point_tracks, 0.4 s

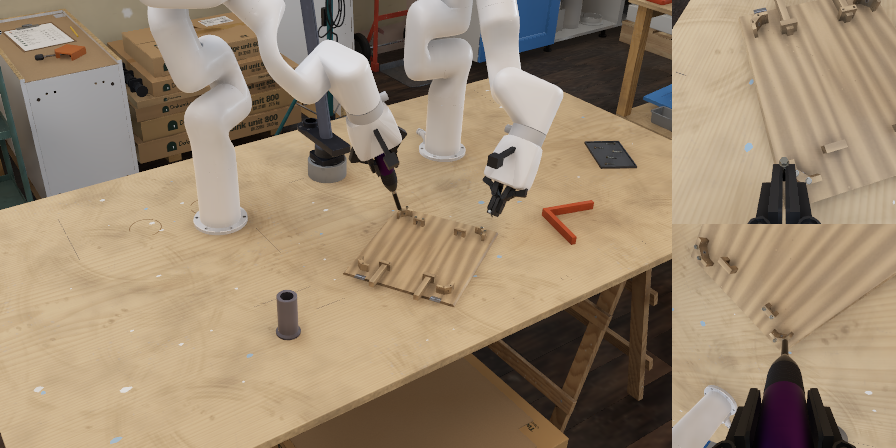R 102 -137 1696, 28 61 74, -89 45 -3, 35. L 352 -42 1713, -39 92 9, -73 -36 57, 2. Camera 983, 0 -84 -54
0: (368.3, 121.1, 1.607)
1: (393.4, 154.3, 1.697)
2: (371.0, 165.6, 1.696)
10: (518.0, 153.0, 1.702)
11: (491.6, 202.0, 1.719)
12: (500.1, 205.4, 1.706)

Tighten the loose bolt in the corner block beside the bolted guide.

0: (373.5, 110.7, 1.606)
1: (390.1, 149.8, 1.694)
2: (381.6, 153.8, 1.693)
10: (518.0, 152.9, 1.702)
11: (491.9, 202.1, 1.718)
12: (499.7, 205.3, 1.707)
